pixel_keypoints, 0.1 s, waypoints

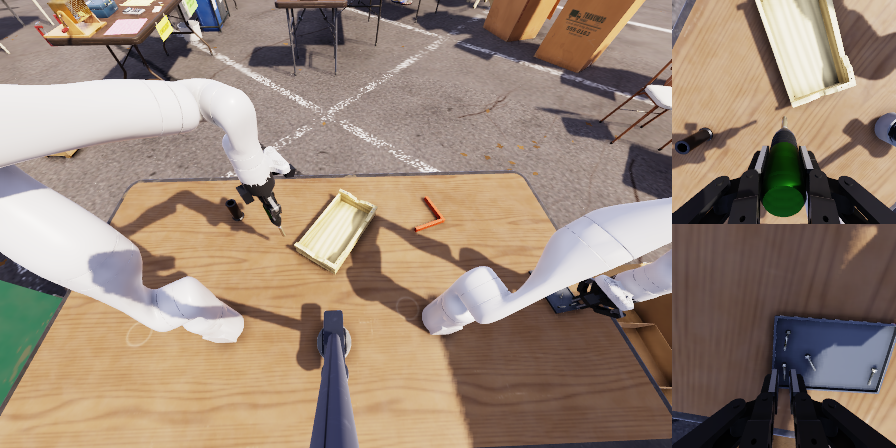R 776 243 752, 0 54 84, -25 -82 52, 12. L -182 -42 678, 4 52 85, 61 66 -44, 32. Camera 1573, 0 -54 -84

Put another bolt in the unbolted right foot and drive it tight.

R782596500 L414437491429483503425477480
